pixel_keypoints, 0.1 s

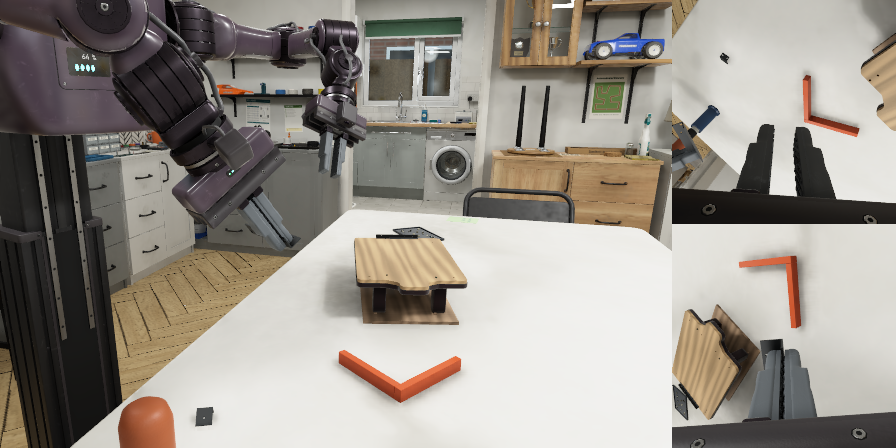R -69 15 570, 47 70 53, -64 69 -35, 1. L -10 -98 852, -10 93 -36, 80 29 52, 15. Base. Camera 395, 1 -97 -25

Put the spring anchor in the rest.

R377381511446485513438500514 L490320458490412448474400446
